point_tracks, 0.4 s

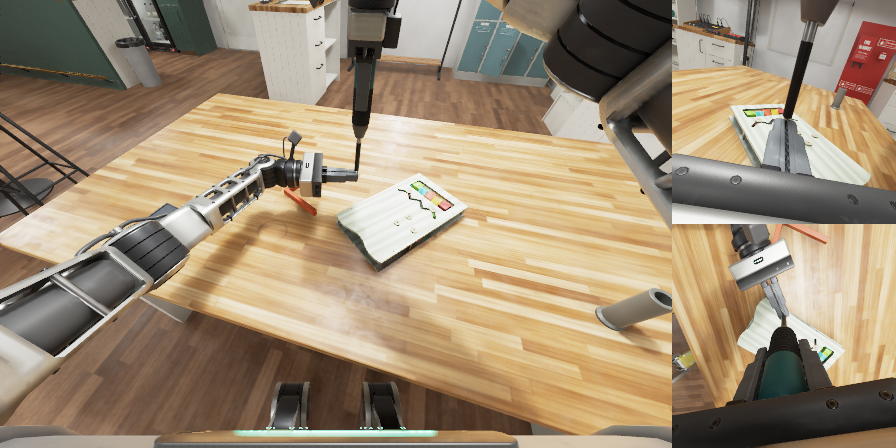R 48 -227 414, 0 64 76, 17 -75 64, 34. L 40 -115 546, 100 3 3, 0 77 -64, 2. Base. Head 0 50. Camera 474, 0 -64 -77
0: (369.9, 6.2, 0.322)
1: (360.4, 103.4, 0.397)
2: (363.3, 91.3, 0.431)
10: (301.2, 172.8, 0.542)
11: (352.0, 177.5, 0.539)
12: (351.6, 171.7, 0.553)
base: (0.000, 0.000, 0.000)
head: (0.000, 0.872)

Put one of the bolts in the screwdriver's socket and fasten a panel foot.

0: (370.0, 5.5, 0.321)
1: (361.3, 99.1, 0.407)
2: (362.4, 94.5, 0.420)
10: (300.6, 169.8, 0.536)
11: (352.1, 173.9, 0.532)
12: (351.7, 168.6, 0.545)
head: (0.001, 0.870)
